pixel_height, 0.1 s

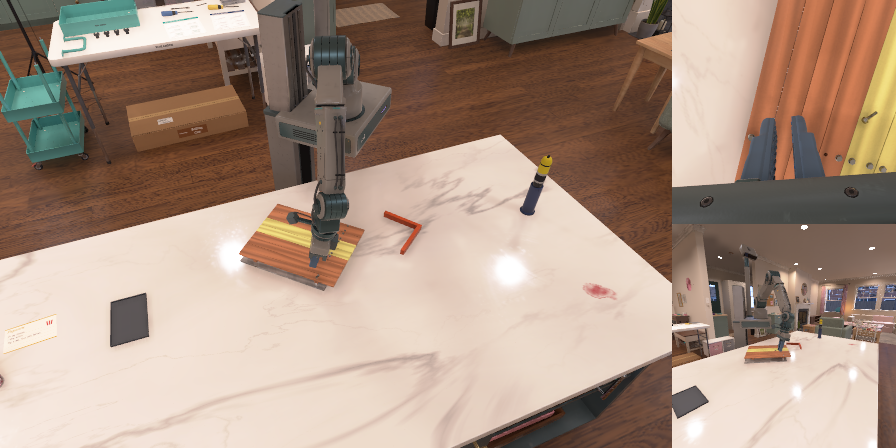R -74 969 832, -24 97 4, 7 -2 100, 12. Base. Camera 1047, -1 70 71, 100 1 0

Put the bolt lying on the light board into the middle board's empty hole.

R313257079501515511500 B500500500
